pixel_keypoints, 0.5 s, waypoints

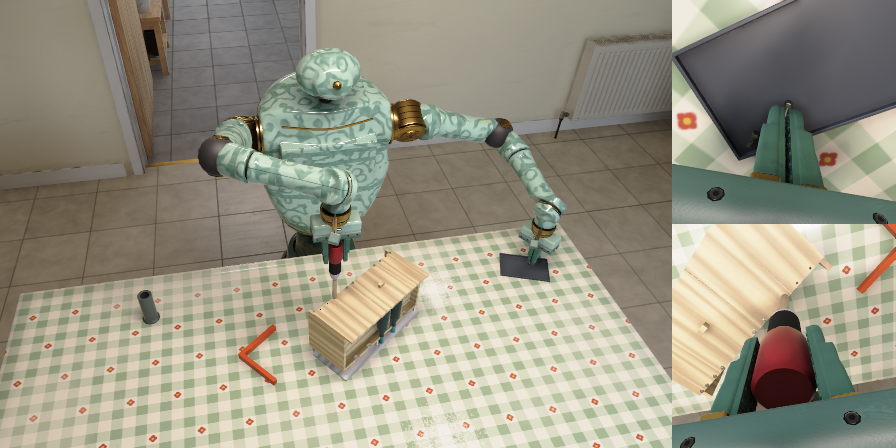R -2 78 1397, -1 76 65, -98 12 -15, 36. L 615 111 1836, -2 75 66, -70 -48 52, 2. Base. Camera 1318, 1 -74 -67

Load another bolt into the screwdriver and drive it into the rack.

R501481492504538491496539495 L704502489692544488696547491 B500501500
